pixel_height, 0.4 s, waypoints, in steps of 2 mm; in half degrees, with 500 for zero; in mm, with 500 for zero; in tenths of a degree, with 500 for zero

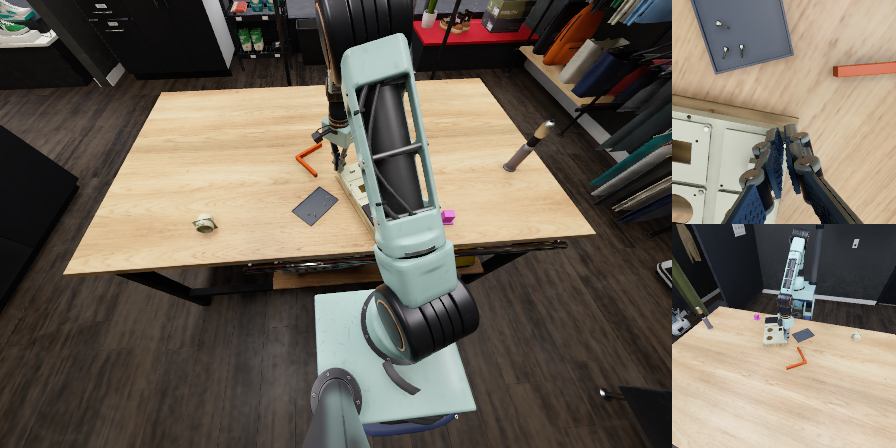R 11 600 591, 1 100 0, -78 0 62, 5. Base. Camera 1428, 0 86 50, 100 0 0

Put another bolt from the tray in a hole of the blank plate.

R337166412499551501495 B500500500
